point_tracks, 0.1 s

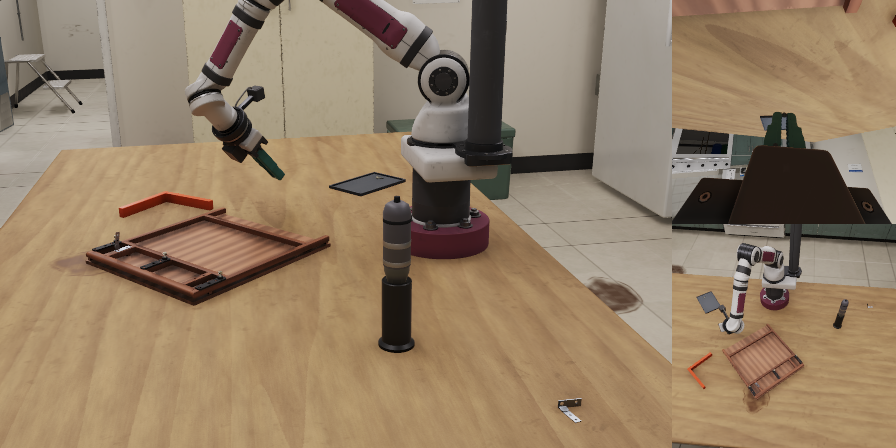R -119 -102 1566, 45 49 75, -70 -33 64, 6. Camera 1254, -2 -95 -33
0: (241.9, 136.8, 1.476)
1: (278.9, 173.3, 1.558)
2: (270.3, 169.5, 1.574)

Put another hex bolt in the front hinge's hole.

0: (223.2, 134.2, 1.444)
1: (256.7, 179.6, 1.519)
2: (249.5, 175.8, 1.535)
